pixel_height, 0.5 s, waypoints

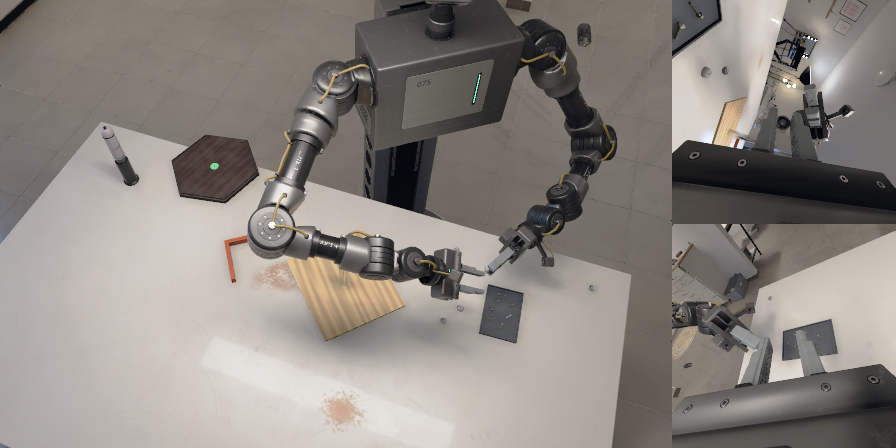R 305 1220 650, 86 50 4, -13 31 -94, 32. L 356 1262 712, -75 5 -65, 7 -99 -15, 18. Base. Camera 1402, -2 83 56, 100 3 0

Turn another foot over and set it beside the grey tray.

L498263168523495549496
